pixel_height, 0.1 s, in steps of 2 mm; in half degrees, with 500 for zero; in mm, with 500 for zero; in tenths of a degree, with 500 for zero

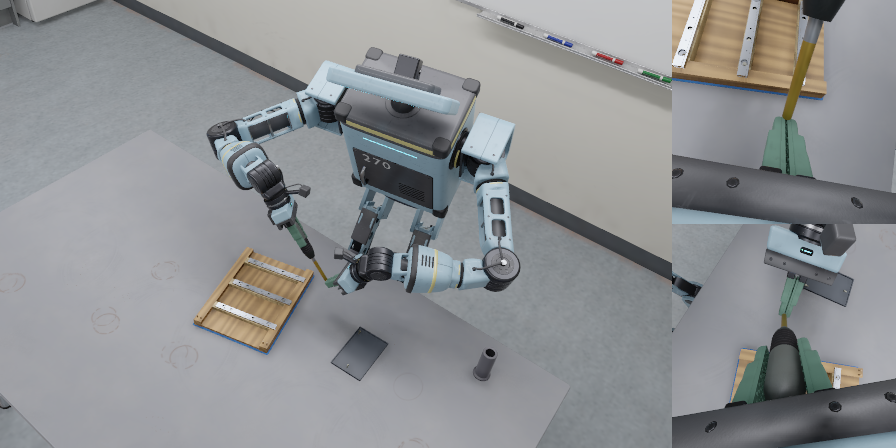R -10 1229 1187, 51 82 -27, -4 -28 -96, 31. L 77 1352 1141, -57 76 31, 47 0 88, 1. Base. Camera 2212, 5 70 71, 100 -7 0

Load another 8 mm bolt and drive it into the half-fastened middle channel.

R301238492500500499469 L330281430500500500514 B500500500
